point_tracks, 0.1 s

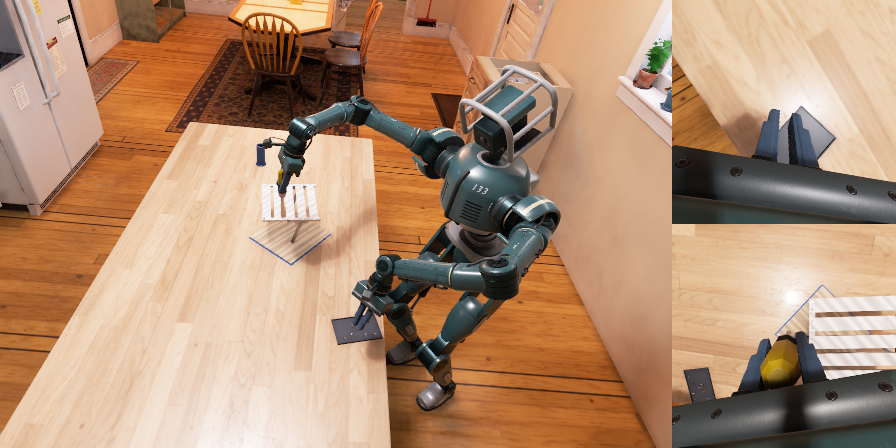R -179 -126 1460, -36 77 53, -31 -63 71, 28. L 67 294 1310, -39 86 33, -69 -51 51, 12. Base. Camera 1180, 9 -76 -64
0: (291.5, 153.3, 1.396)
1: (281.9, 188.7, 1.443)
2: (278.8, 180.4, 1.477)
10: (375.2, 289.9, 1.270)
11: (354.0, 319.5, 1.318)
12: (361.8, 326.3, 1.302)
base: (0.000, 0.000, 0.000)

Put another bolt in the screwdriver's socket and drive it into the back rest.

0: (283.3, 149.7, 1.420)
1: (273.7, 183.4, 1.471)
2: (271.6, 177.5, 1.496)
10: (369.9, 292.5, 1.313)
11: (349.5, 321.0, 1.361)
12: (357.0, 327.7, 1.344)
